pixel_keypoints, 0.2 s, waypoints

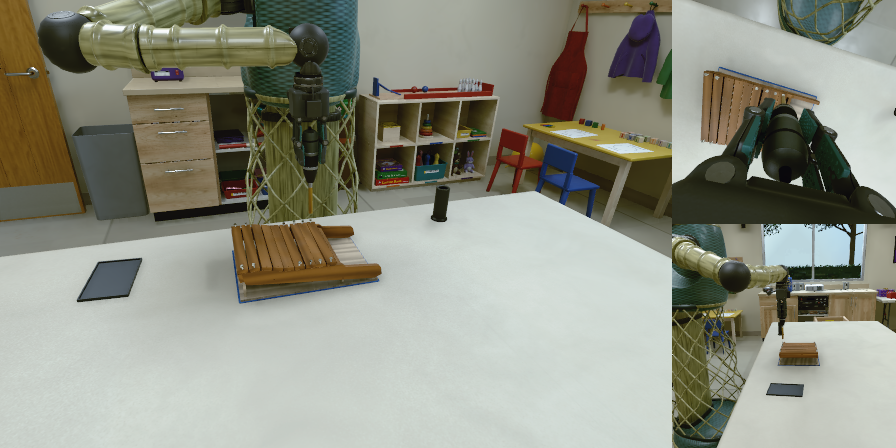R -60 -162 948, -1 89 45, 96 -12 26, 35. Base. Camera 517, 2 -89 -45

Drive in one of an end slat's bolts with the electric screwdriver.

R472315500464395502483392499 B500500500
